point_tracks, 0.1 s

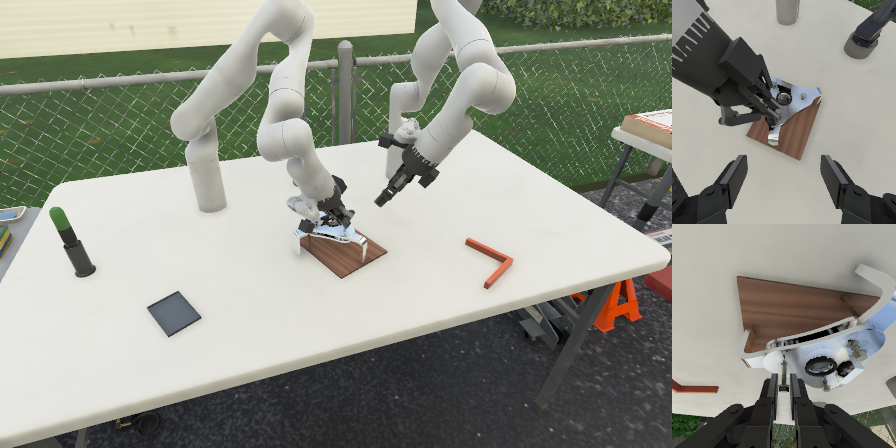R 14 -12 983, 36 47 81, -74 -39 55, 13. L 122 -75 912, -48 54 69, 46 -51 73, 76. Camera 679, 0 -82 -58
0: (322.5, 193.0, 0.886)
1: (345.5, 220.9, 0.974)
2: (335.9, 215.9, 0.992)
10: (419.1, 157.4, 0.830)
11: (393.9, 182.3, 0.947)
12: (379.2, 200.7, 0.878)

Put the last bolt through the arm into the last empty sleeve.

0: (317.8, 199.5, 0.883)
1: (342.6, 221.6, 0.976)
2: (336.6, 218.5, 0.987)
10: (419.1, 157.5, 0.830)
11: (393.9, 182.3, 0.947)
12: (379.2, 200.8, 0.878)
